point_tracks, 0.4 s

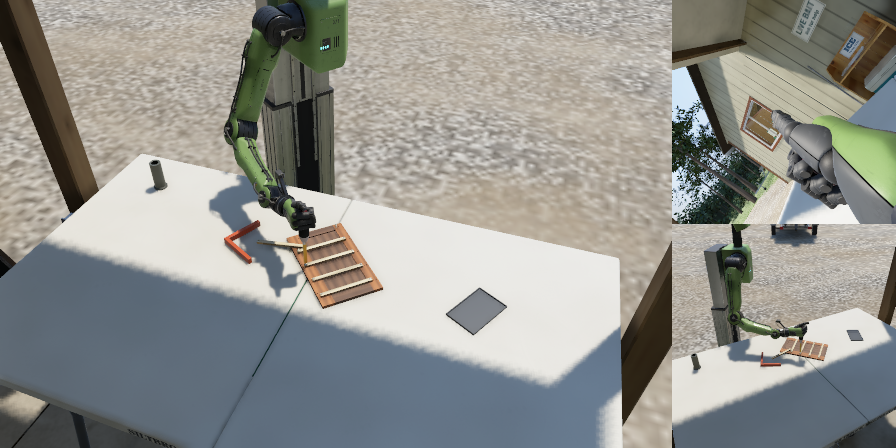R -30 -25 1534, 96 5 -27, -25 54 -80, 0, tips 65 95 80, 23 35 62, 5 31 58, -11 29 55. Base. Camera 1197, -1 -76 -65
0: (282.7, 211.9, 1.567)
1: (325.0, 211.8, 1.543)
2: (323.1, 215.7, 1.526)
3: (0.065, 0.095, 0.080)
4: (0.023, 0.035, 0.062)
5: (0.005, 0.031, 0.058)
6: (-0.011, 0.029, 0.055)
base: (0.000, 0.000, 0.000)

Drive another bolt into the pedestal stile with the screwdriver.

0: (282.9, 212.4, 1.568)
1: (325.2, 212.4, 1.544)
2: (323.2, 216.3, 1.528)
3: (0.064, 0.095, 0.080)
4: (0.022, 0.039, 0.060)
5: (0.005, 0.036, 0.056)
6: (-0.011, 0.032, 0.051)
base: (0.000, 0.000, 0.001)
